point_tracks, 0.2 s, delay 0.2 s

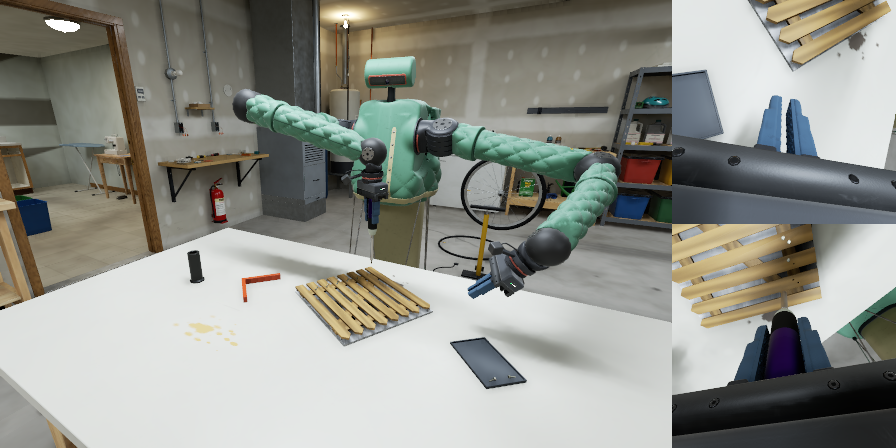R 115 -18 1048, 3 95 31, -45 -27 85, 30. L 363 178 859, -59 60 54, 27 -48 83, 7. Base. Camera 539, 0 -95 -31
0: (371.0, 180.6, 1.011)
1: (375.0, 219.5, 1.027)
2: (366.6, 215.6, 1.069)
10: (512.9, 266.5, 0.794)
11: (472.4, 287.2, 0.870)
12: (473.2, 294.0, 0.847)
base: (0.000, 0.000, 0.000)

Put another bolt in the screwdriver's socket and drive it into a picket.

0: (355.5, 192.1, 1.029)
1: (358.8, 229.7, 1.050)
2: (352.7, 226.3, 1.083)
10: (522.7, 281.3, 0.717)
11: (492.0, 315.3, 0.784)
12: (496.5, 324.4, 0.757)
